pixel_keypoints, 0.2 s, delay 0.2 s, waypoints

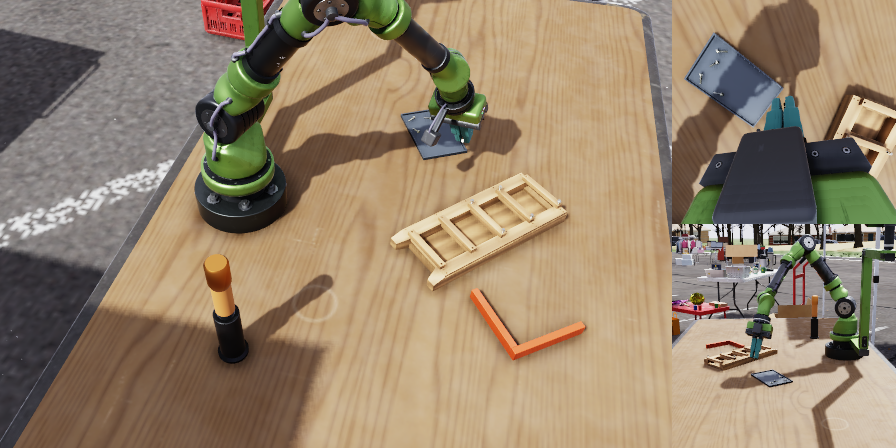R 251 -178 1265, 29 35 89, 88 27 -39, 6. Camera 888, 1 -67 -74

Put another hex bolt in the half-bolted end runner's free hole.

R665297502653376480666380482
